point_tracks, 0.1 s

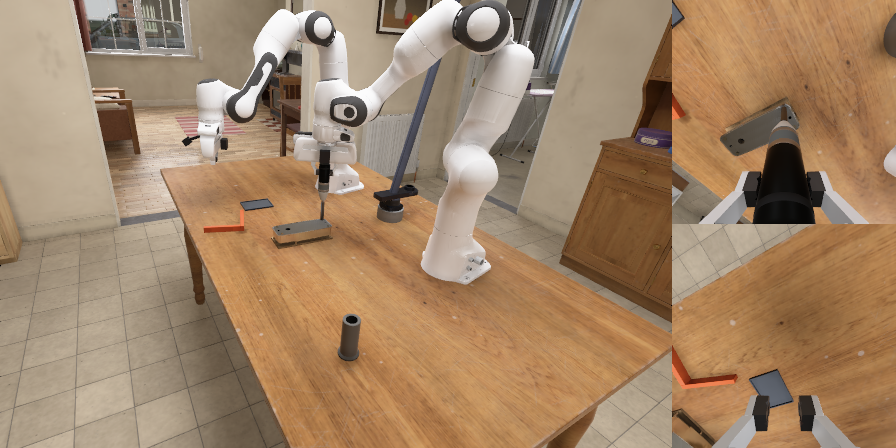R -461 -243 1433, -7 89 45, -9 -45 89, 24. L -38 -171 1238, -7 89 45, 100 7 1, 37. Camera 630, 6 -89 -45
0: (210.8, 126.9, 1.379)
1: (212.0, 160.6, 1.413)
2: (214.3, 157.1, 1.453)
10: (325.5, 133.9, 1.184)
11: (332.2, 171.1, 1.238)
12: (314.8, 169.9, 1.238)

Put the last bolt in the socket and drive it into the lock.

0: (210.8, 126.9, 1.380)
1: (212.0, 160.6, 1.414)
2: (214.3, 157.1, 1.453)
10: (325.9, 136.1, 1.187)
11: (331.0, 173.0, 1.241)
12: (316.6, 172.0, 1.241)
